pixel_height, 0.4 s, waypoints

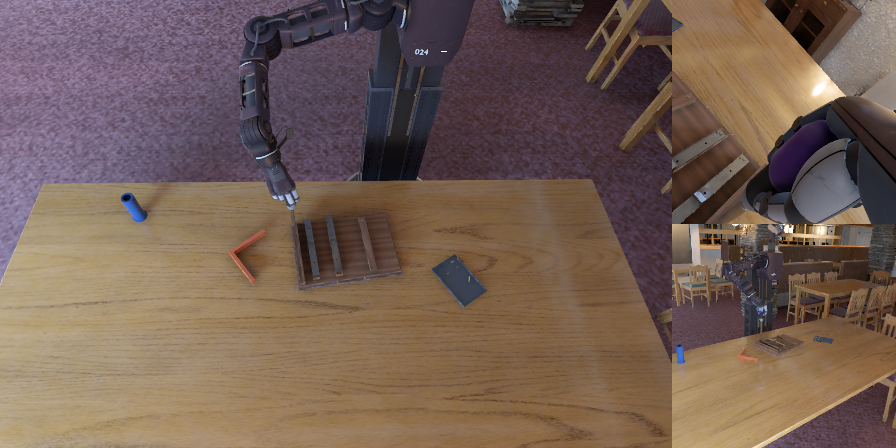R -106 922 654, 14 99 4, 43 -2 -90, 22, tips 13 20 105, 20 54 104, 5 56 104, -8 36 47, -18 35 43. Base. Camera 1180, 1 85 52, 100 -2 0

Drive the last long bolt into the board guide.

R290195260500500500485t501518495i498493497m500492496r500500500l500500500 B523542549
